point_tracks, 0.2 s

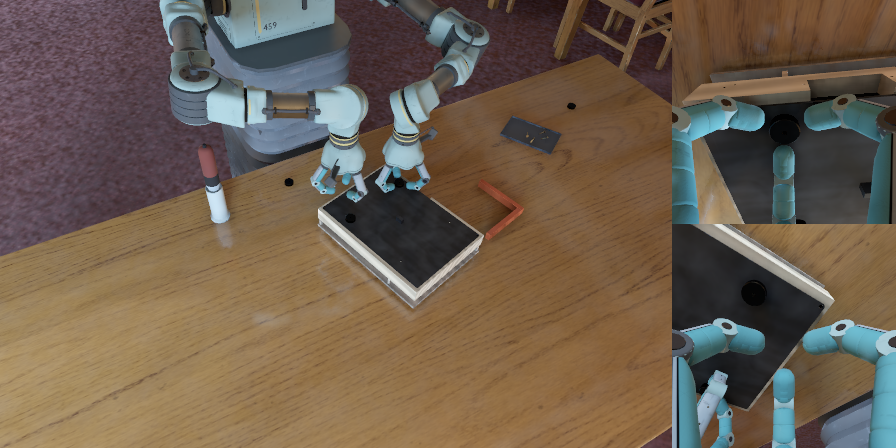R 15 -75 1205, -1 64 77, -68 -57 47, 34, tips 0 -25 132, 21 12 132, -21 12 132. L 153 -97 1298, -1 64 77, 92 30 -24, 35, tips 0 26 132, 22 -13 132, -22 -13 132. Base. Camera 1002, 1 -64 -77
0: (342.6, 150.3, 1.113)
1: (349.8, 196.2, 1.193)
2: (333.6, 183.4, 1.218)
3: (0.000, -0.025, 0.132)
4: (0.021, 0.012, 0.132)
5: (-0.021, 0.012, 0.132)
10: (403.1, 146.6, 1.205)
11: (408.7, 186.6, 1.291)
12: (387.3, 180.2, 1.304)
13: (0.000, 0.026, 0.132)
14: (0.022, -0.013, 0.132)
15: (-0.022, -0.013, 0.132)
base: (0.000, 0.000, 0.000)

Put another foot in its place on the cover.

0: (342.8, 150.3, 1.113)
1: (349.9, 196.2, 1.193)
2: (333.7, 183.4, 1.218)
4: (0.021, 0.013, 0.132)
10: (402.9, 146.7, 1.205)
11: (408.4, 186.6, 1.291)
12: (387.2, 180.2, 1.305)
13: (0.000, 0.025, 0.133)
14: (0.022, -0.012, 0.133)
15: (-0.022, -0.013, 0.133)
